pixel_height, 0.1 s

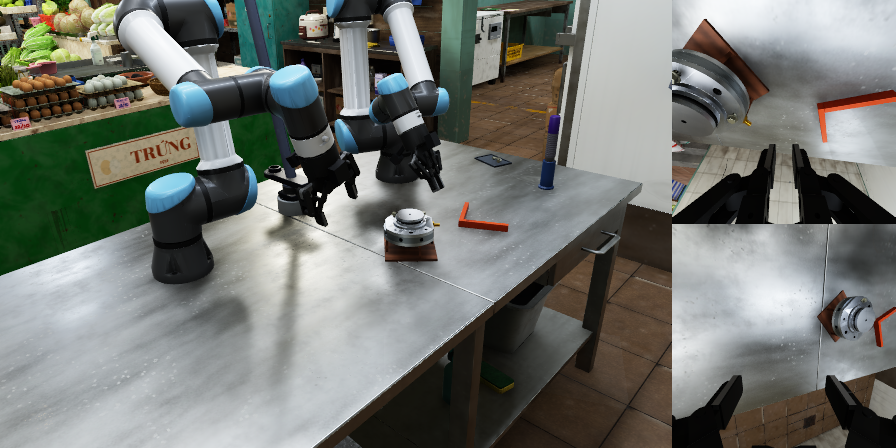R -16 442 1001, 24 94 25, 67 -34 66, 85. L 239 527 1334, 38 85 -36, 61 7 79, 18. Camera 673, -2 43 90, 100 4 0

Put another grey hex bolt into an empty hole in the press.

R336206231500500500500 L451176150499490507499
